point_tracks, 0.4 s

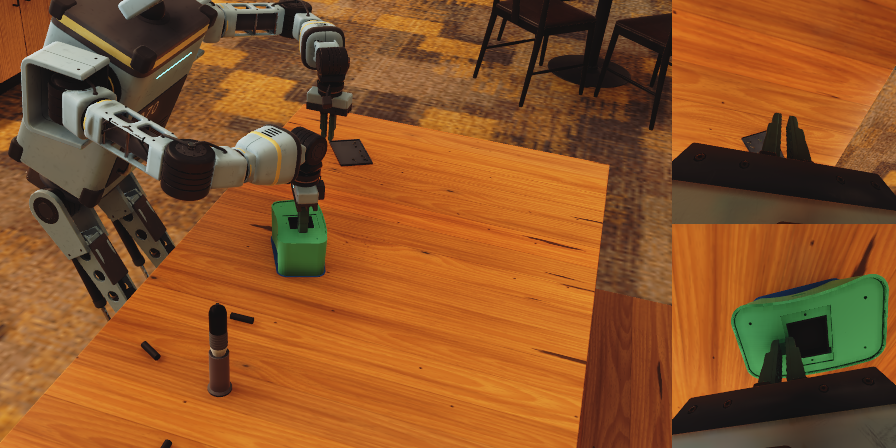R -77 4 1915, -6 84 55, -17 -55 82, 8. L -23 -238 2200, -6 83 55, -95 -22 23, 9. Base. Camera 1923, 6 -83 -55
0: (303.7, 179.8, 1.849)
1: (302.5, 227.9, 1.904)
2: (300.9, 221.3, 1.926)
10: (328.9, 92.0, 2.134)
11: (321.3, 132.5, 2.203)
12: (331.6, 134.6, 2.197)
base: (0.000, 0.000, 0.000)

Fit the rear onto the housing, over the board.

0: (304.2, 180.7, 1.848)
1: (302.9, 228.8, 1.902)
2: (301.4, 222.2, 1.925)
10: (329.1, 92.2, 2.135)
11: (321.4, 132.6, 2.204)
12: (331.8, 134.8, 2.197)
